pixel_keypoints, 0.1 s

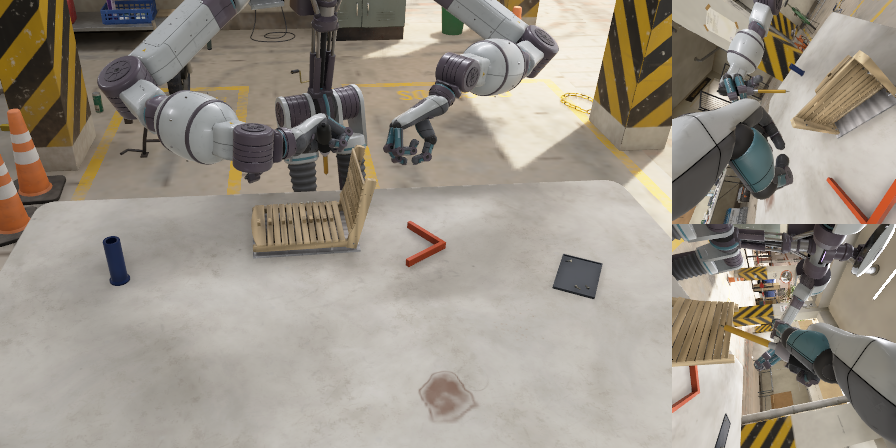R 40 -155 1439, 87 38 30, 18 -83 52, 0, tips 86 117 98, 31 58 100, 7 49 87. L 179 -141 1564, 1 100 8, 94 -4 34, 2, tips 24 -42 133, 27 -74 135, 9 -54 93. Base. Camera 966, 0 -84 -54

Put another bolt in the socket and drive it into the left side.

R460356533506393532508384533t497501501i500499495m501502494 L591339510597413515587414512t500500500i500500500m500500500 B500500500
